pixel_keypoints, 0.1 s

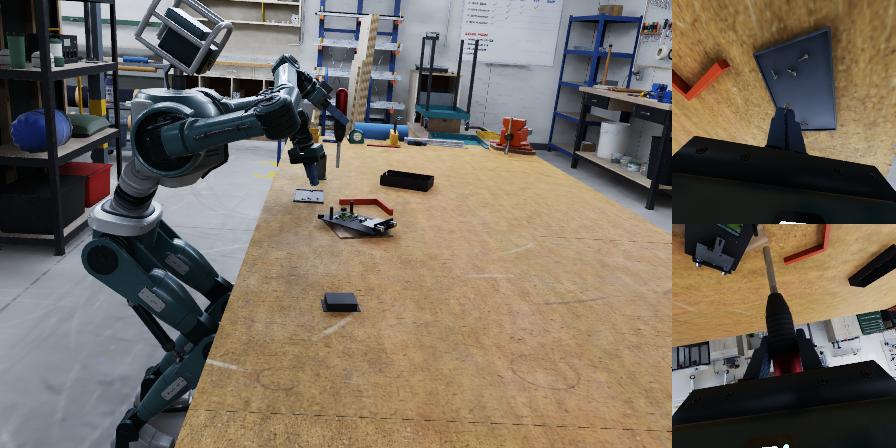R 19 -291 1684, 74 58 34, -19 -31 93, 34. L -71 -138 1967, 24 89 38, -85 1 52, 2. Base. Camera 511, 6 -95 -30

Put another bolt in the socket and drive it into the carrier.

R474300500507343509505341491 L472379498480435481482433485 B500500500
